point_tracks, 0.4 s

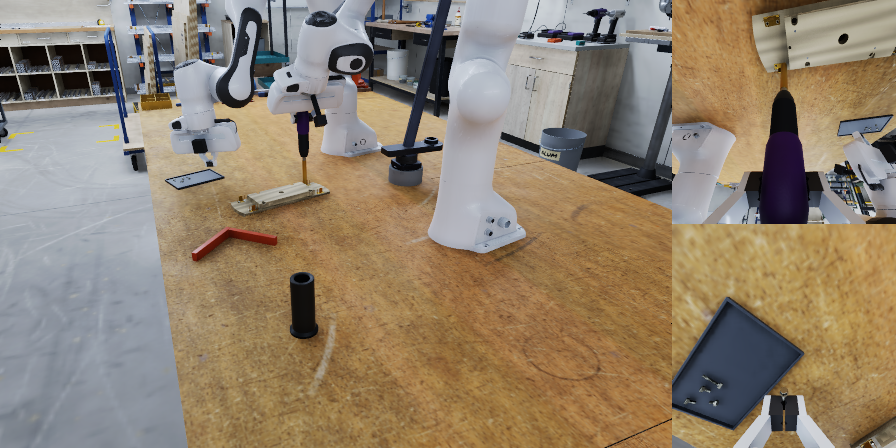R -370 -182 1416, 11 89 45, 98 -2 -21, 2. L -89 -284 1283, -20 62 76, -89 20 -40, 34. Camera 509, 0 -90 -44
0: (200.0, 121.3, 1.363)
1: (206.3, 161.4, 1.419)
2: (213.1, 161.1, 1.414)
10: (309.0, 78.7, 1.192)
11: (292.4, 117.8, 1.273)
12: (311.0, 115.6, 1.294)

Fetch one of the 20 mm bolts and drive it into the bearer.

0: (209.0, 124.3, 1.319)
1: (228.7, 162.3, 1.377)
2: (232.9, 161.5, 1.364)
10: (309.2, 80.6, 1.194)
11: (298.4, 118.7, 1.281)
12: (305.3, 117.8, 1.289)
